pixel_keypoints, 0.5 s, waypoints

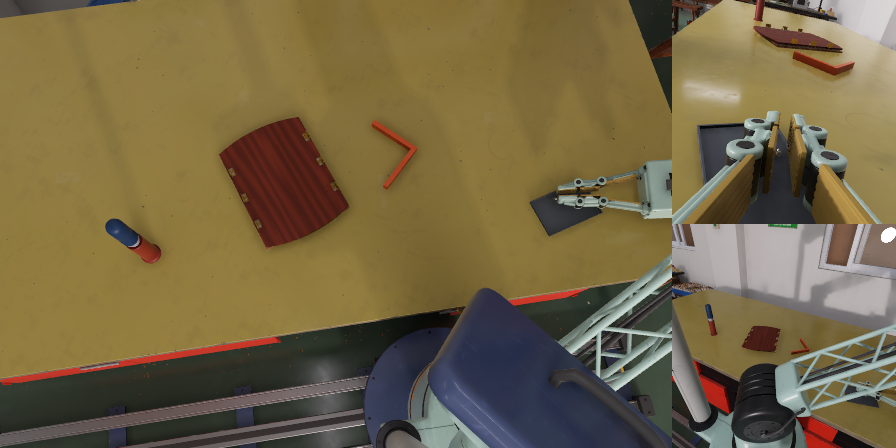R 554 -71 1268, -96 4 28, 3 -97 22, 11. Base. Camera 1235, -1 -30 -95

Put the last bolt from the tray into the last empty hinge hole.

R783451504728464504727446504 B500500500
